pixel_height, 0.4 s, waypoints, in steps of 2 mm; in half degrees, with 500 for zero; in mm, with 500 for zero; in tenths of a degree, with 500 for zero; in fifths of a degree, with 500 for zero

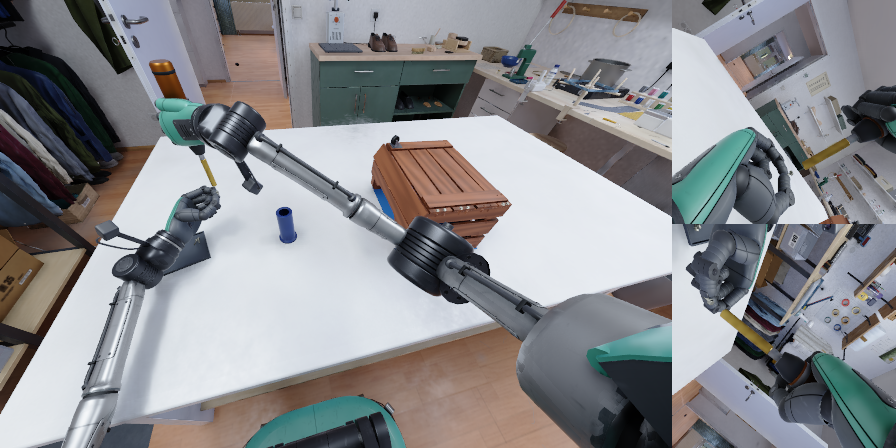R -274 205 469, -23 12 97, -96 15 -25, 0, tips 34 64 102, 20 39 66, 5 38 66, -9 34 62, -22 32 59. L -257 356 411, 86 -19 47, 48 0 -88, 0, tips 18 -40 106, 19 -52 108, 6 -45 65, -10 -42 58, -22 -41 52. Base. Head -14 37. Camera 1243, 3 74 67, 100 -4 0

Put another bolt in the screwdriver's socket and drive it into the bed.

R198118518500500500500t500500500i501507491m500510493r498510492l500510489 L220192446t500497498i501504497m500500500r500500500l501501500 B500500500
